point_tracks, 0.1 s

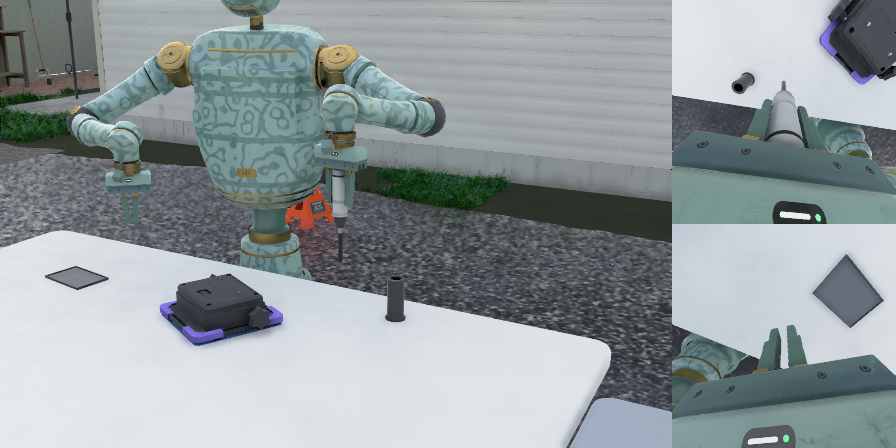R -533 -15 2059, 1 96 29, -98 7 -20, 11. L 9 -56 1767, 0 96 28, -84 -16 52, 34. Base. Camera 742, -1 -96 -29
0: (127.0, 172.3, 2.023)
1: (136.8, 216.7, 2.062)
2: (124.8, 217.5, 2.055)
10: (339.3, 145.0, 1.734)
11: (329.0, 196.2, 1.781)
12: (349.2, 199.6, 1.753)
base: (0.000, 0.000, 0.000)

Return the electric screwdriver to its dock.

0: (126.9, 172.3, 2.024)
1: (136.7, 216.7, 2.062)
2: (124.7, 217.4, 2.056)
10: (362.6, 143.7, 1.725)
11: (358.2, 196.2, 1.764)
12: (365.9, 197.4, 1.754)
